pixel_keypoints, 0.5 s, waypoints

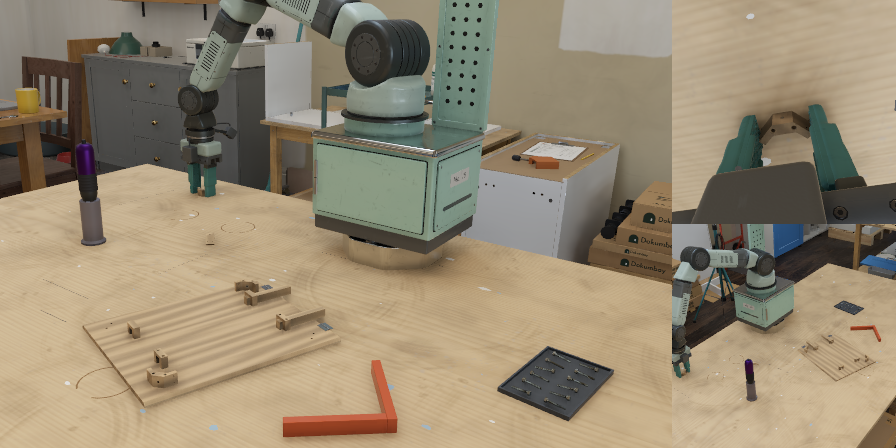R -327 -84 1669, -2 95 33, -81 -21 56, 41. Camera 485, 2 -95 -33

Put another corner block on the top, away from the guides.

R365367495374442496360436494
